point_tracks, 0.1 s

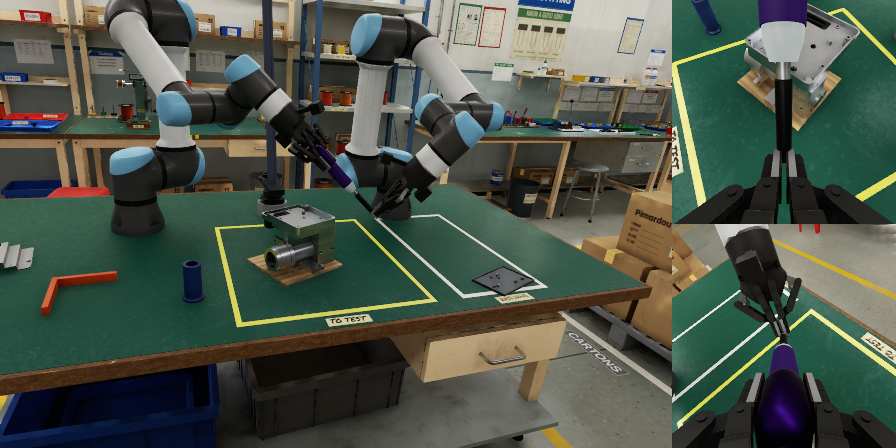R -28 -156 1085, 68 71 18, -35 54 -77, 34. L 111 -38 1114, -68 65 33, 11 -35 93, 3. Camera 544, 7 -93 -36
0: (288.3, 120.7, 1.063)
1: (327.4, 153.4, 1.106)
2: (319.1, 163.0, 1.064)
10: (416.1, 174.4, 1.074)
11: (380.1, 206.3, 1.125)
12: (379.9, 209.3, 1.103)

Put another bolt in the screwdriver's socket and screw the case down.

0: (287.8, 120.7, 1.062)
1: (326.2, 154.2, 1.102)
2: (319.4, 162.1, 1.068)
10: (415.6, 173.9, 1.074)
11: (379.4, 205.9, 1.123)
12: (379.2, 208.4, 1.104)
